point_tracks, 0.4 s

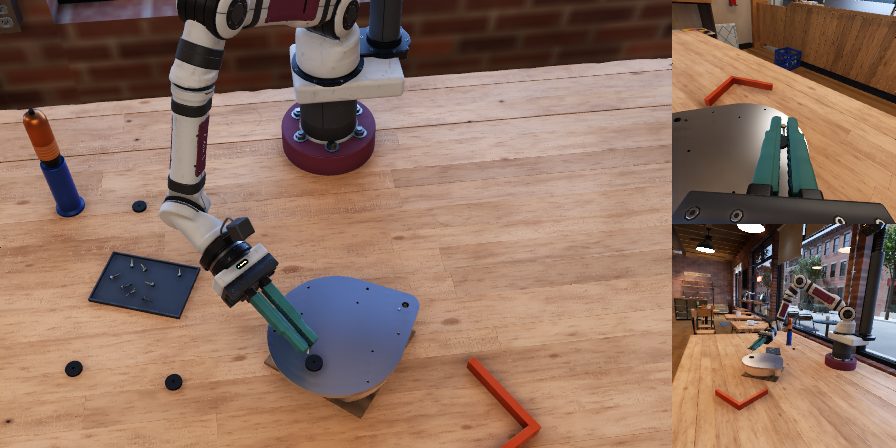R -42 153 975, 68 71 -17, -69 55 -46, 6. Camera 954, 0 -64 -77
0: (243.0, 273.0, 0.995)
1: (310.1, 333.0, 0.981)
2: (295.9, 345.4, 0.969)

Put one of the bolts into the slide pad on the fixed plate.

0: (249.7, 277.5, 1.005)
1: (314.9, 338.1, 0.984)
2: (299.7, 350.6, 0.973)
